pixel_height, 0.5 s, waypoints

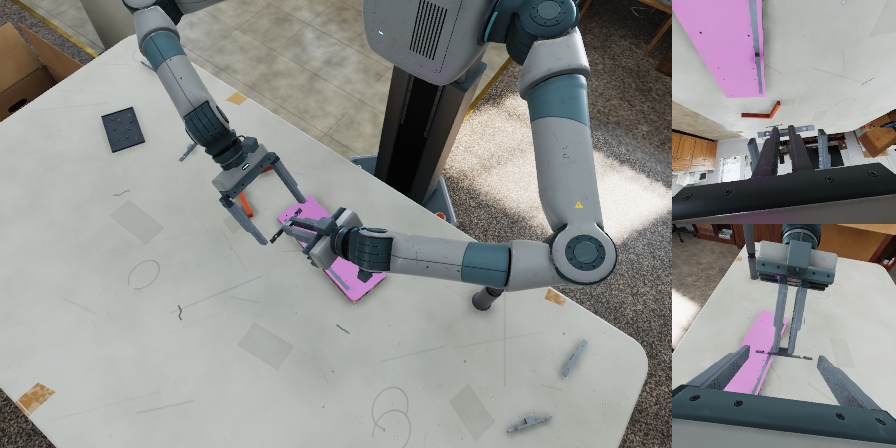R -99 882 482, 53 74 -40, -60 -1 -80, 124. L -73 889 467, -65 58 49, -60 0 -80, 17. Base. Camera 1056, 3 88 47, 100 -3 0

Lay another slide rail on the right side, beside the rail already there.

R256189189527535488503 L318238148475505476483 B500500500
